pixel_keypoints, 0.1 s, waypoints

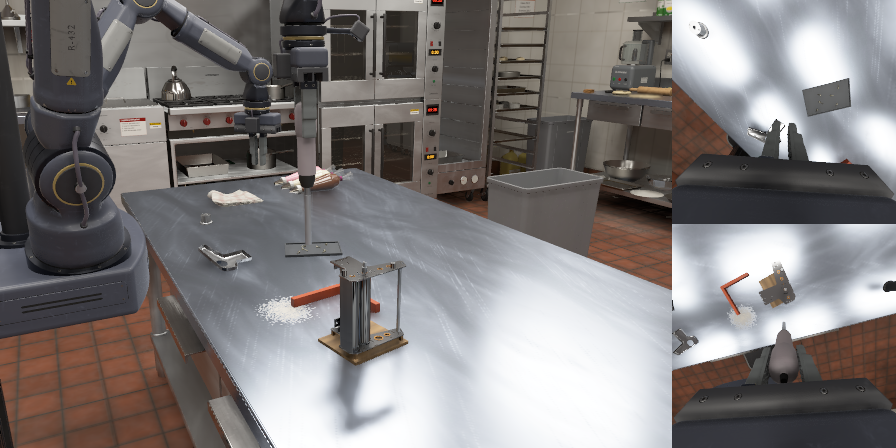R -47 -150 920, 1 96 29, 28 27 -92, 35. L -199 -165 1524, -1 96 29, 97 8 -24, 10. Base. Camera 529, 0 -96 -30

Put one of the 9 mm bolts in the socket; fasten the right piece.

R467236499467354482470356517 L452369514460438511446436516 B500501500
